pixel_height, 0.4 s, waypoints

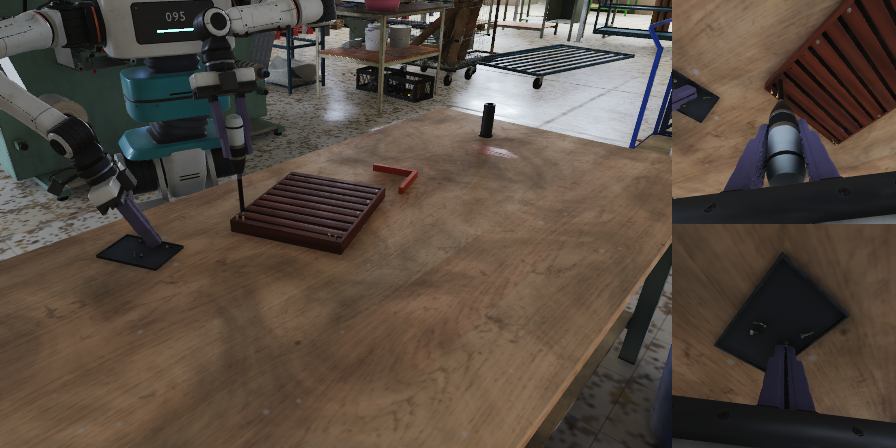R -389 539 934, 41 91 9, -21 0 98, 2. L -211 373 1031, 17 94 -30, 87 0 50, 37. Base. Camera 559, 0 47 88, 100 0 0

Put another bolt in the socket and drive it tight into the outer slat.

R151239021500500500498 L237151182500500500463 B500500500
